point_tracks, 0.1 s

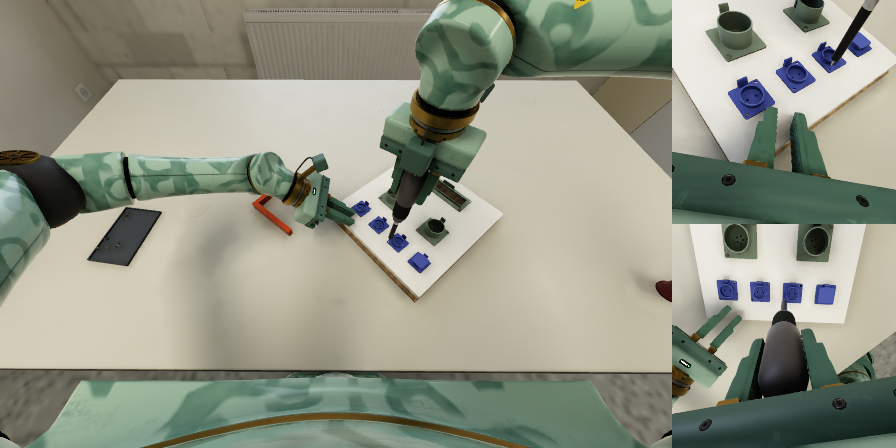R 117 -55 388, 0 52 85, 82 49 -30, 34. L 29 -17 558, 81 37 45, -10 85 -53, 15. Base. Head 0 58. Camera 512, 0 -53 -85
0: (434.8, 123.1, 0.286)
1: (393.4, 181.3, 0.397)
2: (424.3, 196.5, 0.380)
10: (301.9, 193.2, 0.504)
11: (347.0, 222.0, 0.549)
12: (348.0, 209.5, 0.567)
base: (0.000, 0.000, 0.000)
head: (0.000, 1.013)

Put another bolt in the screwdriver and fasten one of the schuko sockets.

0: (434.7, 122.6, 0.286)
1: (402.8, 185.6, 0.391)
2: (414.2, 191.2, 0.385)
10: (302.1, 194.2, 0.506)
11: (346.7, 223.1, 0.551)
12: (347.8, 210.5, 0.570)
